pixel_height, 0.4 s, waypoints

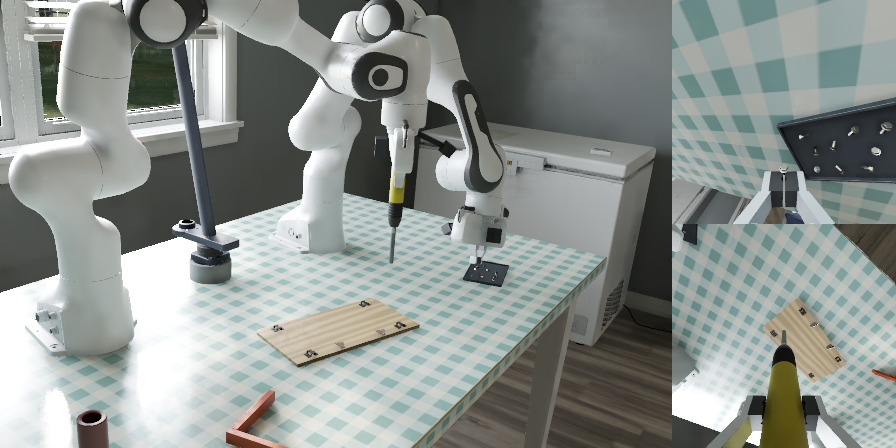R 144 324 1300, 0 100 0, -4 0 -100, 30. L 379 578 1529, -8 95 -31, 70 28 66, 2. Camera 635, 2 31 95, 100 -5 0

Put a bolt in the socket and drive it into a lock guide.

R398177311500500500470 L461258069485459524498
